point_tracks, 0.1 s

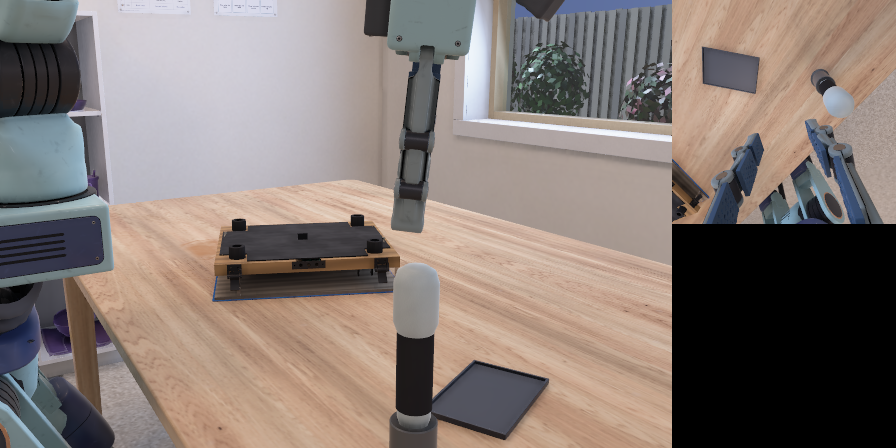R 65 -26 564, -7 93 36, -15 35 -92, 56. Base. Camera 375, -1 -97 -24
0: (427.2, 48.9, 0.521)
1: (412.3, 179.6, 0.600)
2: (408.1, 206.9, 0.529)
base: (0.000, 0.000, 0.000)

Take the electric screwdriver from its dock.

0: (424.0, 45.0, 0.491)
1: (413.5, 189.5, 0.562)
2: (416.0, 213.5, 0.489)
